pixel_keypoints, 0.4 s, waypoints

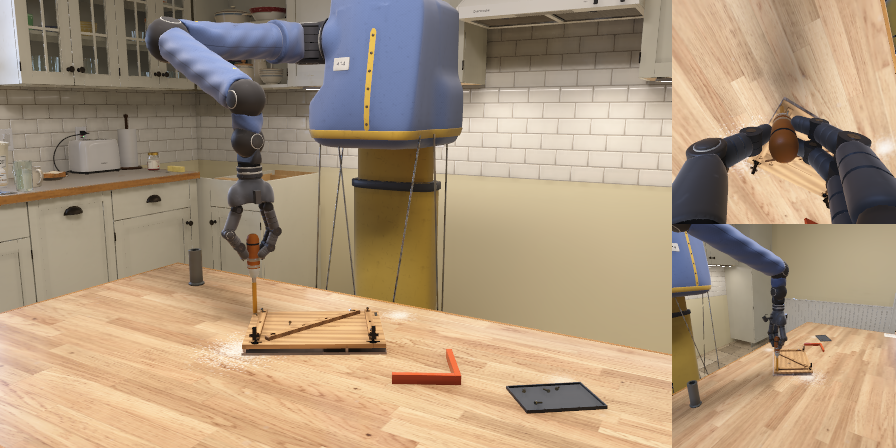R -197 65 1462, 2 98 21, 88 -12 46, 19, tips 0 -25 175, 15 18 177, -15 14 176. Base. Camera 523, 0 -98 -19

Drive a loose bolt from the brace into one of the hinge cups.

R416464507414538509423536505t500520492i500480491m500488495 B500500500
